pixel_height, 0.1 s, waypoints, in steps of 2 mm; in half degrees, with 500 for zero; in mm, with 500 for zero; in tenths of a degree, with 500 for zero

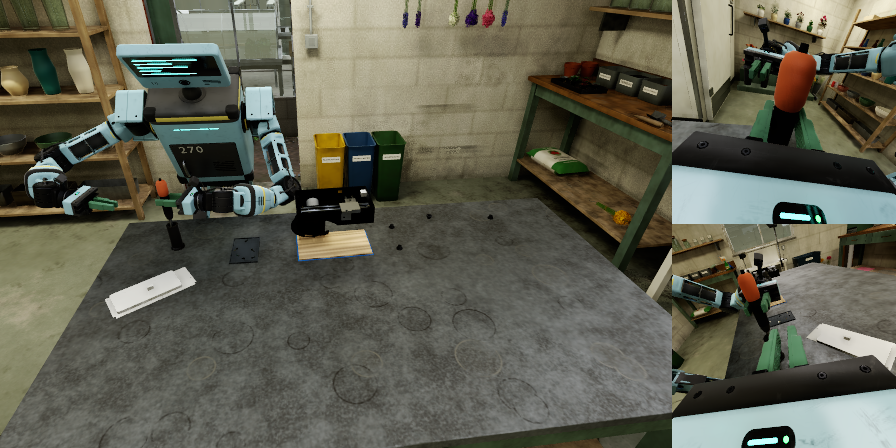R -724 631 1097, 99 16 -7, -7 0 -100, 12. L -584 639 1151, -100 0 6, 6 0 100, 29. Base. Camera 1593, 0 54 84, 100 0 0

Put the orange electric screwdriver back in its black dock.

R111205481500500499500 L162204468500500499471 B500500500
